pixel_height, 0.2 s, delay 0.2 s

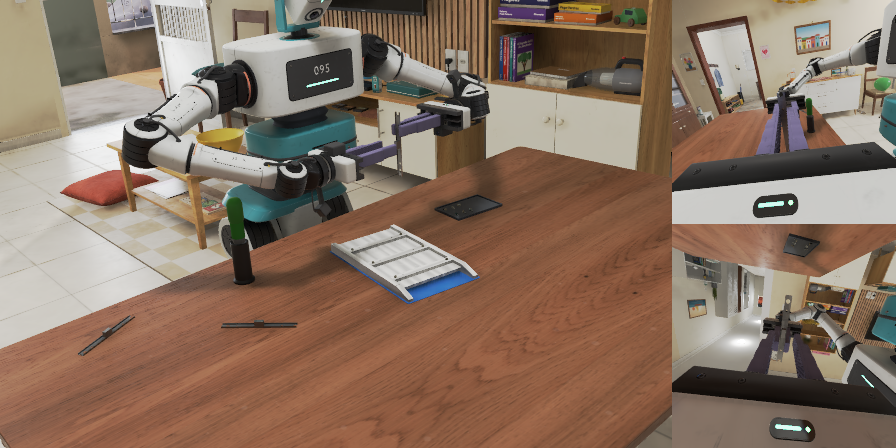R 72 483 1563, 77 0 64, -64 0 77, 34. L 112 450 1595, -77 0 -64, -64 0 77, 12. Base. Camera 722, -3 39 92, 100 7 0

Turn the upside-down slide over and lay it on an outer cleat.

R392145239500500500495 L399129272500500500488 B500500500
